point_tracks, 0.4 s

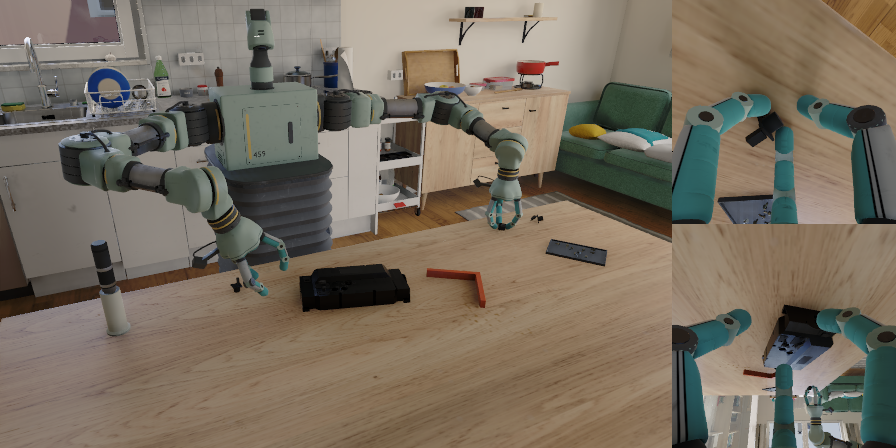R -147 110 1006, 41 74 54, 5 -61 79, 64, tips 0 -40 147, 35 20 147, -35 20 147. L 513 -2 1489, 1 91 41, 11 -41 91, 28, tips 0 22 147, 19 -11 146, -19 -11 146. Base. Camera 625, -1 -91 -41
0: (235.1, 233.9, 0.942)
1: (261.6, 289.5, 0.973)
2: (268.2, 261.7, 1.040)
3: (0.000, -0.040, 0.147)
4: (0.035, 0.020, 0.147)
5: (-0.035, 0.020, 0.147)
10: (505.0, 185.9, 1.439)
11: (498.1, 219.2, 1.510)
12: (501.2, 225.4, 1.467)
13: (0.000, 0.022, 0.147)
14: (0.019, -0.011, 0.146)
15: (-0.019, -0.011, 0.146)
base: (0.000, 0.000, 0.000)

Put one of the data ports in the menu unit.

0: (235.2, 234.0, 0.942)
1: (261.8, 289.5, 0.973)
2: (268.4, 261.7, 1.040)
10: (505.0, 186.4, 1.440)
11: (498.9, 221.4, 1.499)
12: (500.2, 224.0, 1.481)
13: (0.000, 0.012, 0.143)
14: (0.006, -0.004, 0.140)
15: (-0.006, -0.004, 0.140)
